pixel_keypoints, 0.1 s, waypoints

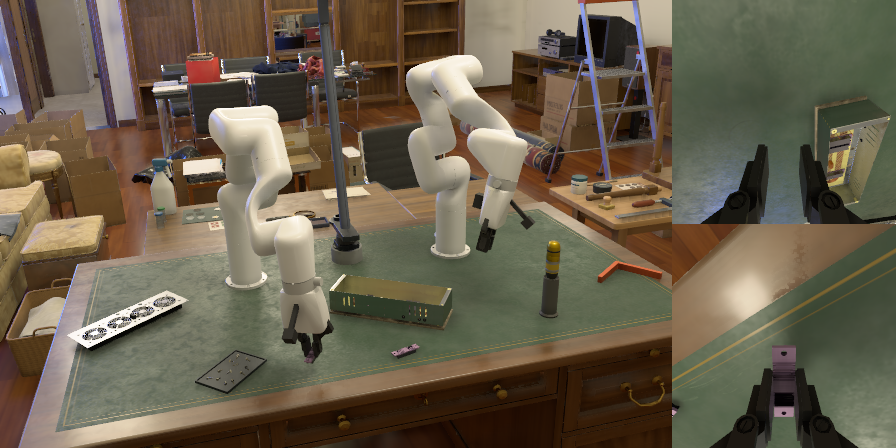R -56 276 1487, 15 92 37, -94 1 35, 16. L 397 45 1729, -19 94 29, -48 17 -86, 26. Camera 856, -5 -93 -36

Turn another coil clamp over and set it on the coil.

R468579503495638508487640505 L665452483636508475641512476
